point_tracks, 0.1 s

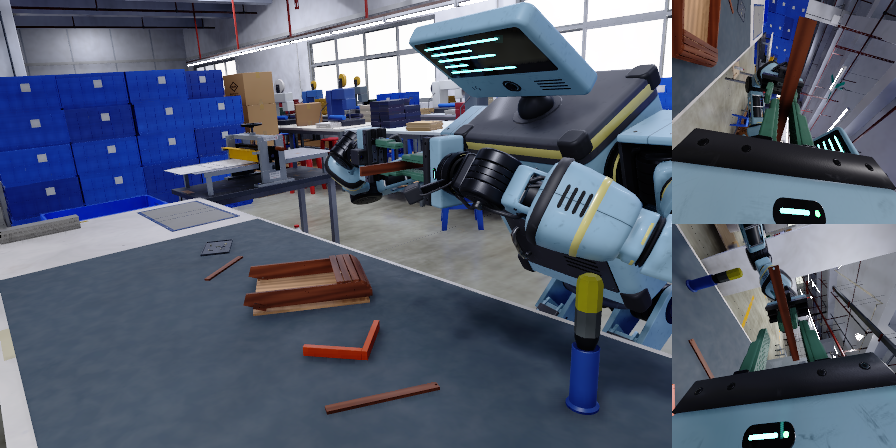R 119 -128 976, 42 21 -88, -8 -96 -27, 42. L 133 -105 885, -42 -20 88, -8 -96 -26, 15. Base. Camera 513, -8 -96 -27
0: (366.3, 152.7, 1.082)
1: (396.2, 173.8, 0.984)
2: (394.8, 142.3, 0.968)
10: (451.3, 171.7, 0.779)
11: (408.9, 154.3, 0.881)
12: (409.6, 173.9, 0.890)
base: (0.000, 0.000, 0.000)

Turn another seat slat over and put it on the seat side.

0: (366.4, 152.6, 1.082)
1: (396.3, 173.6, 0.985)
2: (394.9, 142.2, 0.968)
10: (451.3, 171.5, 0.780)
11: (409.0, 156.2, 0.882)
12: (409.6, 171.8, 0.890)
base: (-0.001, -0.019, 0.014)
